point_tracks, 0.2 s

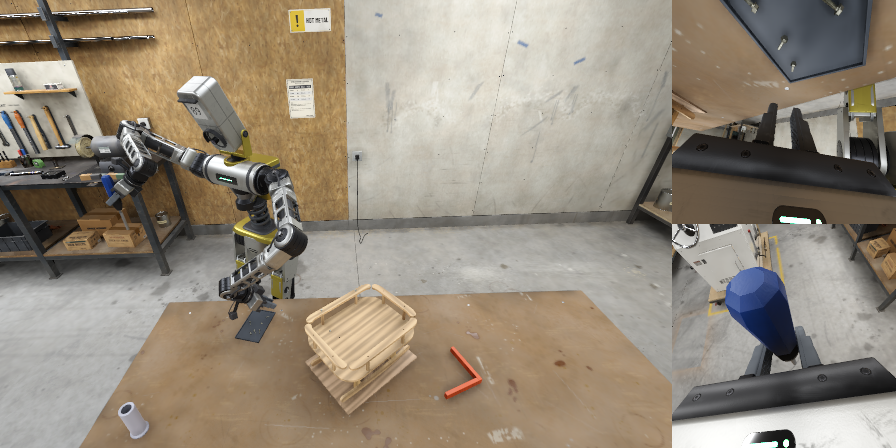R -844 -92 1214, -77 55 31, -2 -51 86, 32. L -250 306 1231, 55 43 72, -57 -43 70, 20. Base. Camera 944, -4 -86 -51
0: (130.8, 180.0, 1.177)
1: (108.6, 201.9, 1.192)
2: (116.5, 195.9, 1.237)
10: (246.9, 294.0, 1.146)
11: (268.0, 299.3, 1.245)
12: (272.4, 305.6, 1.218)
base: (0.000, 0.000, 0.000)

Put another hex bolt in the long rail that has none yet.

0: (130.9, 179.7, 1.177)
1: (109.4, 201.0, 1.196)
2: (115.8, 196.2, 1.232)
10: (239.0, 303.3, 1.138)
11: (263.2, 302.8, 1.239)
12: (268.1, 308.6, 1.212)
